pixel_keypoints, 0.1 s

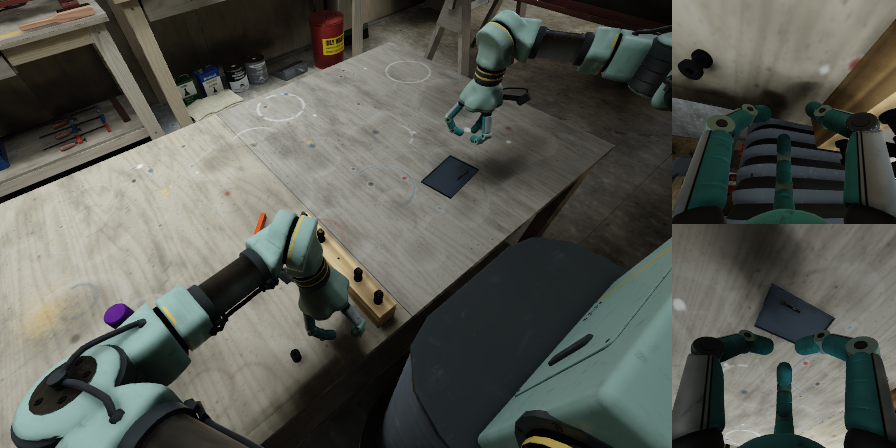R 342 -227 839, 4 62 78, -73 56 -40, 28, tips 0 -21 133, 19 11 132, -19 11 132. L 13 193 622, 33 72 61, 8 -67 74, 43, tips 0 36 147, 22 -13 147, -23 -13 147. Base. Camera 661, -5 -62 -78

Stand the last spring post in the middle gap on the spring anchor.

R645303500637360502624375498t500500500i500500500m500500500 L485594503507633495506668510t500487500i496502500m504502500
